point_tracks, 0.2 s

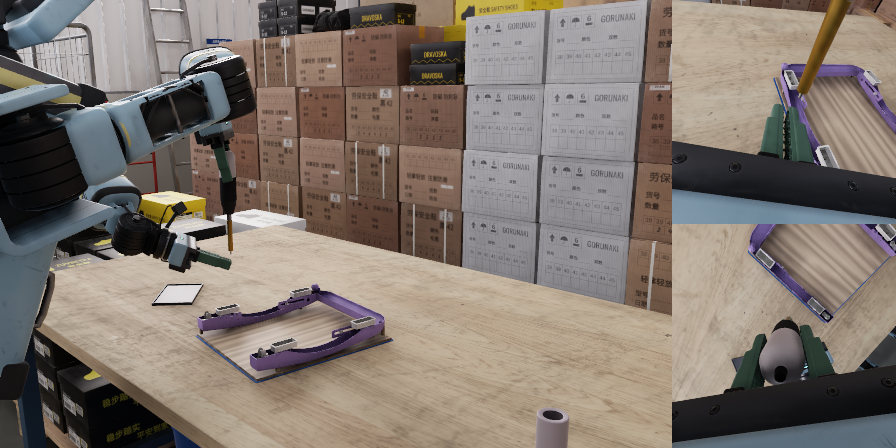R -228 -105 1372, 23 95 21, -2 22 -98, 35. L -245 87 1422, 90 32 29, 23 21 -95, 4. Base. Camera 514, -2 -98 -22
0: (212.7, 118.3, 1.347)
1: (230.2, 172.0, 1.399)
2: (225.3, 175.7, 1.345)
10: (171.0, 245.7, 1.387)
11: (224.5, 263.8, 1.410)
12: (223.8, 260.9, 1.433)
base: (0.000, 0.000, 0.000)

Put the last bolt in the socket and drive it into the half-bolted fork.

0: (212.7, 118.1, 1.344)
1: (228.7, 173.0, 1.379)
2: (227.0, 174.4, 1.360)
10: (170.8, 244.6, 1.386)
11: (224.4, 262.9, 1.408)
12: (223.6, 259.7, 1.434)
